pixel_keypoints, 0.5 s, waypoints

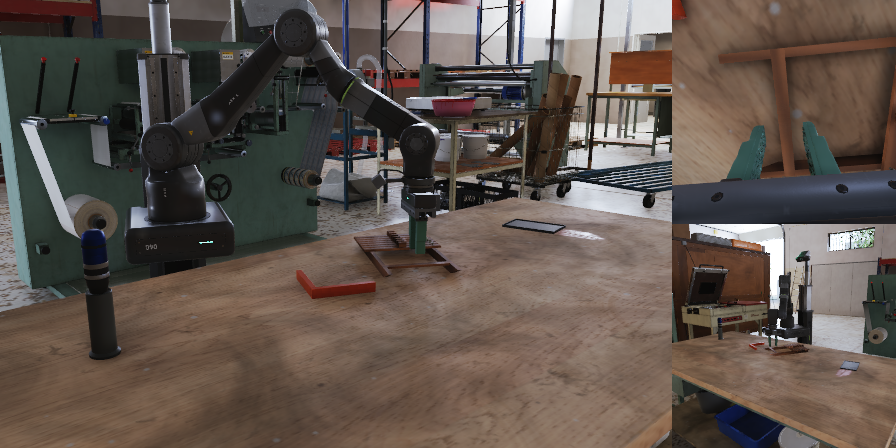R 176 47 1358, 1 97 23, -16 -22 96, 36. Base. Camera 420, -1 -97 -23

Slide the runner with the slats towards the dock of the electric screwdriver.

R581479507 B500500500
